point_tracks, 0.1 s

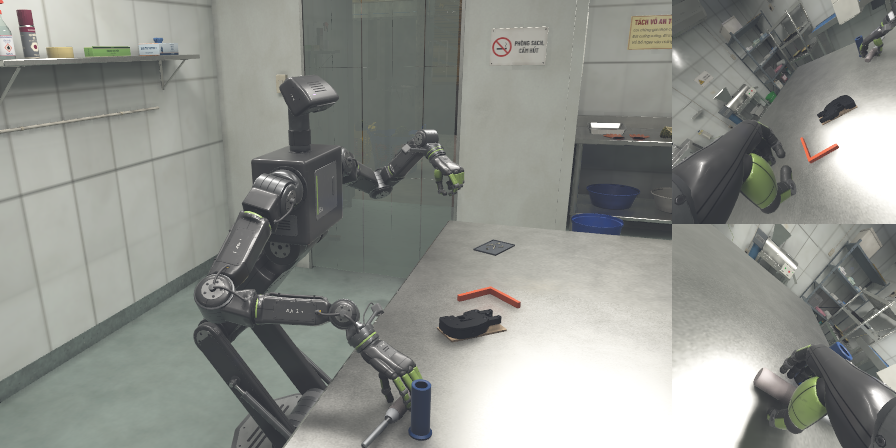R 148 379 1217, 19 97 17, 79 -5 -61, 53, tips 15 12 124, 21 80 125, 4 80 125, -13 81 122, -27 83 109. L 365 -88 1816, 13 99 11, -47 -4 88, 4, tips 18 -33 107, 18 -61 108, 6 -43 74, -10 -40 66, -21 -39 60. Base. Camera 749, -2 -95 -30
0: (393.4, 346.5, 1.197)
1: (388.6, 395.6, 1.239)
2: (418.0, 400.3, 1.195)
3: (0.015, 0.012, 0.124)
4: (0.021, 0.080, 0.125)
5: (0.004, 0.080, 0.125)
6: (-0.013, 0.081, 0.122)
7: (-0.027, 0.083, 0.109)
10: (444.0, 158.8, 1.803)
11: (445.4, 195.9, 1.827)
12: (450.3, 195.8, 1.806)
13: (0.018, -0.033, 0.107)
14: (0.018, -0.061, 0.108)
15: (0.006, -0.043, 0.074)
16: (-0.010, -0.040, 0.066)
17: (-0.021, -0.039, 0.060)
base: (0.000, 0.000, 0.000)

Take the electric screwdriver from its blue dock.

0: (393.2, 347.4, 1.198)
1: (390.3, 396.8, 1.237)
2: (415.8, 400.9, 1.198)
3: (0.015, 0.018, 0.124)
4: (0.021, 0.076, 0.125)
5: (0.004, 0.076, 0.125)
6: (-0.013, 0.076, 0.122)
7: (-0.027, 0.078, 0.109)
10: (444.1, 158.8, 1.802)
11: (445.5, 195.9, 1.827)
12: (450.3, 195.9, 1.805)
14: (0.018, -0.060, 0.107)
15: (0.006, -0.044, 0.074)
17: (-0.021, -0.039, 0.059)
